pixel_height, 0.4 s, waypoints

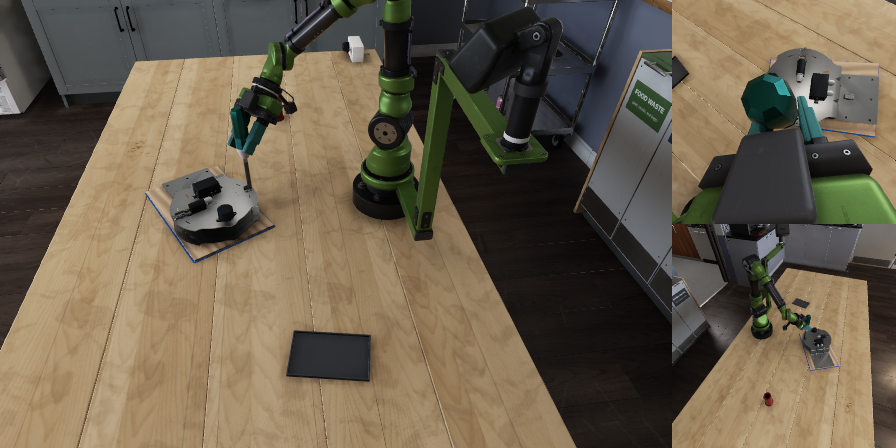R -217 578 941, -42 72 -55, -79 1 61, 38. Camera 765, 0 65 76, 100 0 0

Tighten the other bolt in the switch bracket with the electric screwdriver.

R241146182501500500490
